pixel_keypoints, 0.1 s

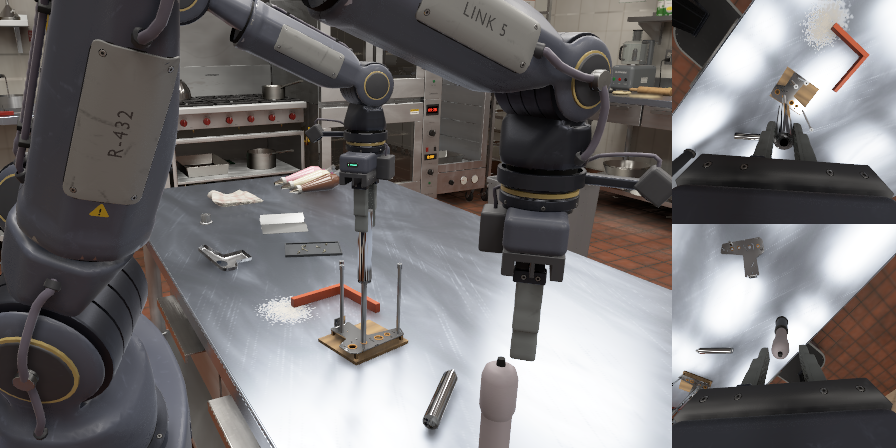R 170 98 531, 0 96 29, -32 28 -91, 42. L 49 -4 980, 1 96 29, 40 -27 88, 24. Base. Camera 529, 0 -96 -30

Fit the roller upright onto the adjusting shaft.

R699468500 L529391500530494489525500510
